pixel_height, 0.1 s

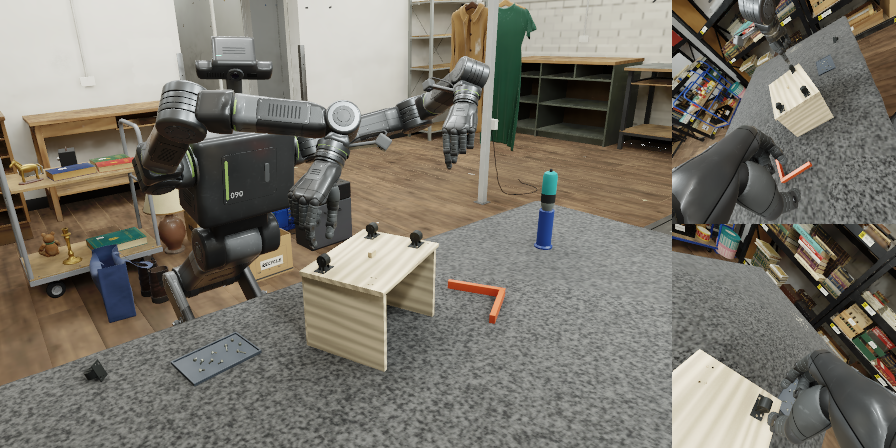R -44 364 898, -1 100 -2, -56 -2 -83, 21, tips 15 22 124, 15 72 125, 7 44 74, -10 40 66, -21 39 60. L 269 317 1239, -1 100 0, 42 0 91, 22, tips 15 -21 124, 15 -72 126, 7 -44 74, -10 -40 66, -22 -39 59. Base. Camera 600, -2 35 94, 100 4 0

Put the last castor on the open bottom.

R320235237500500500501t500500500i500500500m500500499r500500500l500500500 L451160284t500500500i500500500m500500500r500500500l500500500 B472499500
